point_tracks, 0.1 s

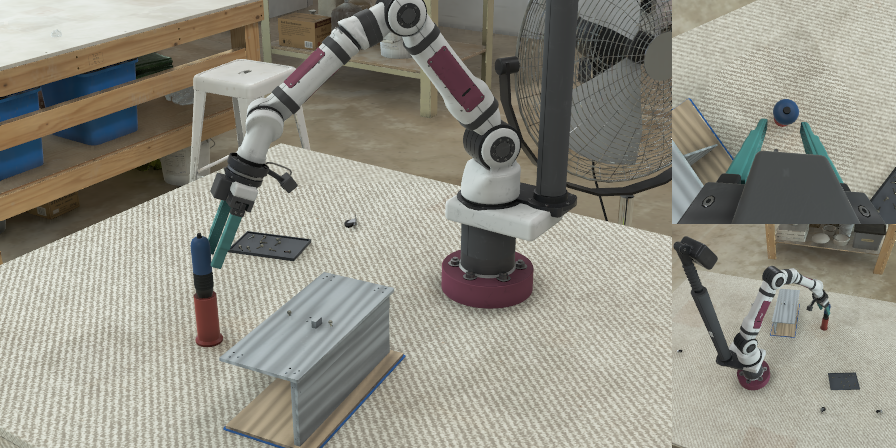R -204 50 1677, -37 89 26, -31 -38 87, 48. Camera 887, -3 -91 -41
0: (237.9, 188.2, 1.646)
1: (217.6, 261.0, 1.647)
2: (209.1, 244.5, 1.707)

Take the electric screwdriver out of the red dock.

0: (229.9, 205.3, 1.654)
1: (209.3, 277.8, 1.655)
2: (201.2, 260.8, 1.714)
